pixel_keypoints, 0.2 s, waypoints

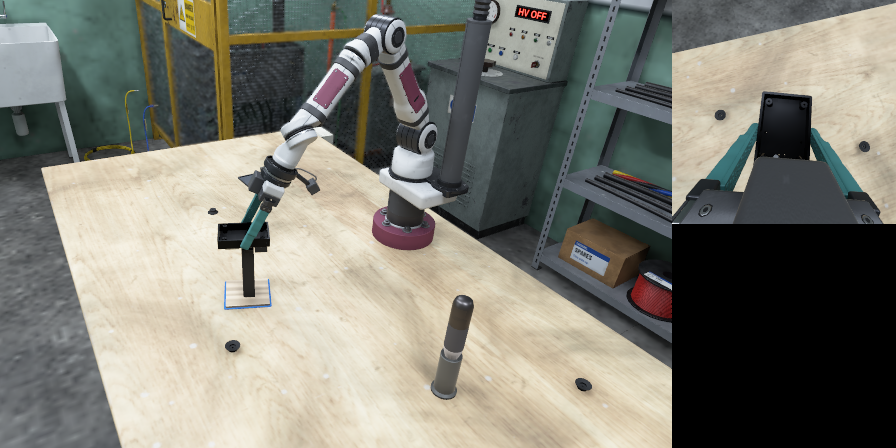R -189 19 1072, -49 79 37, -17 -51 85, 71. Camera 728, 6 -86 -50

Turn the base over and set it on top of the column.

R435445504410531506409499501
